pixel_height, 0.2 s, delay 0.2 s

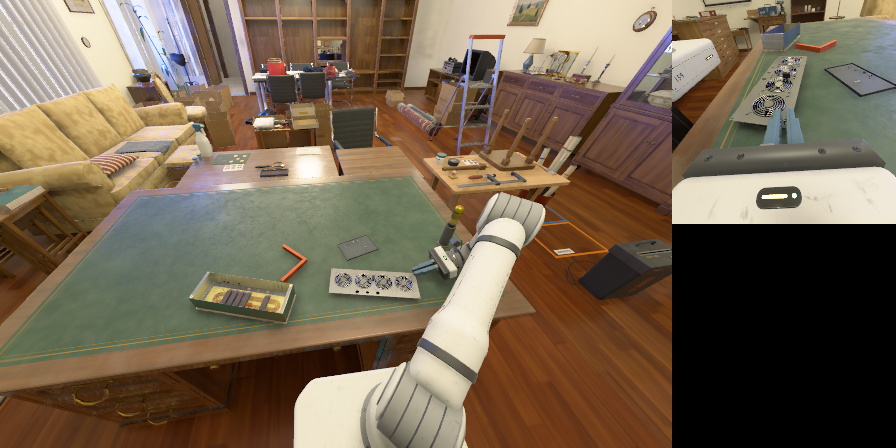R 292 667 494, -94 29 -18, -19 -1 98, 6. Base. Camera 709, 0 66 75, 100 0 0

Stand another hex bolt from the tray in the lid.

R415271039500500500499 B500500500
